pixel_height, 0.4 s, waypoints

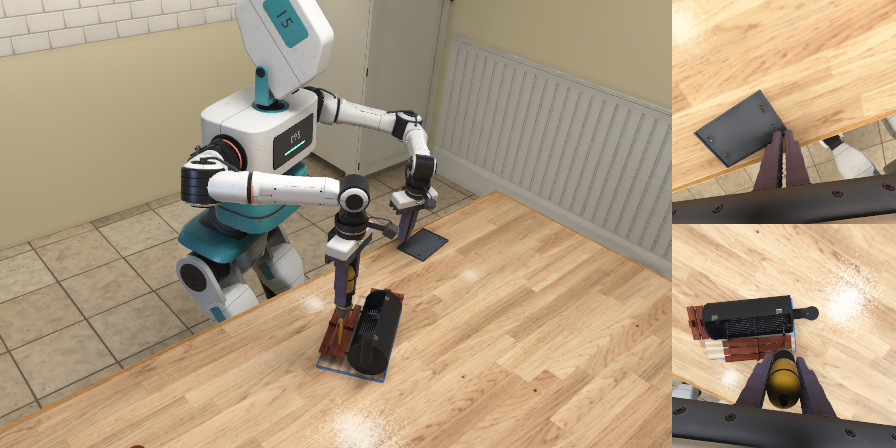R 72 885 1058, 0 100 0, -47 0 -88, 36. L 263 1039 1521, -7 99 14, -89 0 -46, 6. Base. Camera 1094, 3 55 83, 100 -6 0

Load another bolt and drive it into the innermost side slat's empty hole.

R344293210500500500490 L404236044502469501502 B500500500
